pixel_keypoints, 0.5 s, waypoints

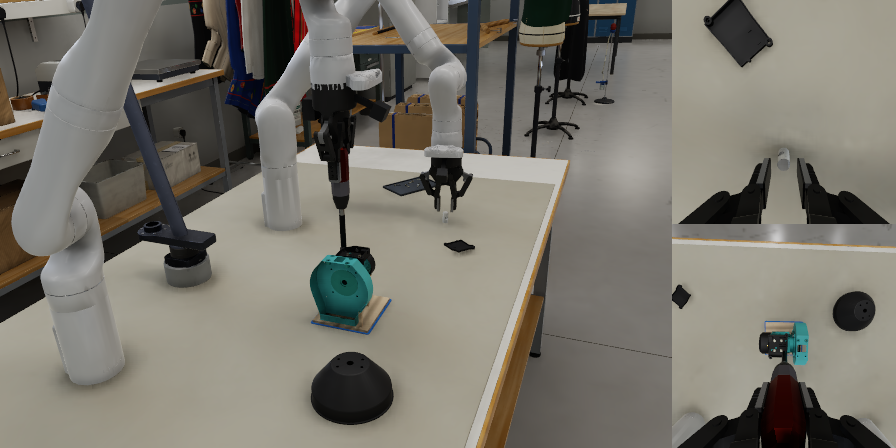R 4 -103 1020, 6 92 39, -39 38 -84, 30. L 280 -56 1481, 6 92 40, -96 -6 28, 28. Camera 605, -6 -92 -39

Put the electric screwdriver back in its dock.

R466354291475471293471479312 L609398500
